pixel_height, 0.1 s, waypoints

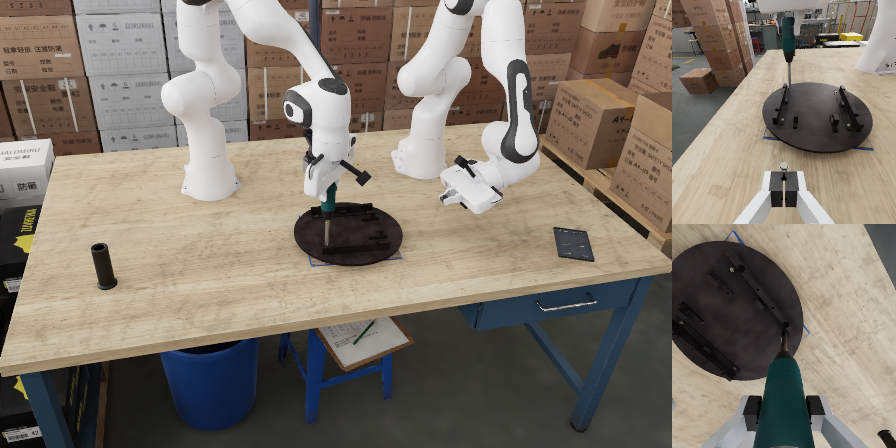R 11 756 1280, 0 100 1, -46 1 -89, 36. L 336 827 1381, -89 32 -33, -34 4 94, 2. Camera 961, 2 56 83, 100 -4 0

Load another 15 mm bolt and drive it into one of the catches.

R328192201499500500490 L435197137497498519499
